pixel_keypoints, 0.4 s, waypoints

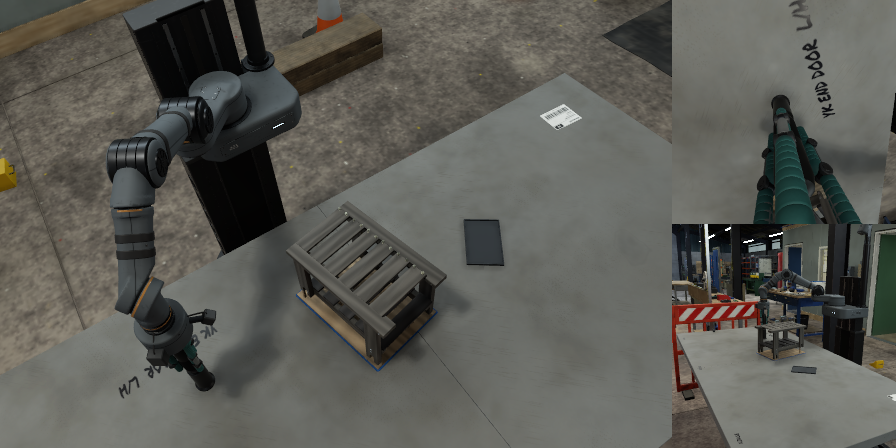R -324 303 1206, 8 59 80, -85 -38 37, 37. Base. Camera 1242, -8 -60 -80

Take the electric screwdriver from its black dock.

R335666495359707497346694492
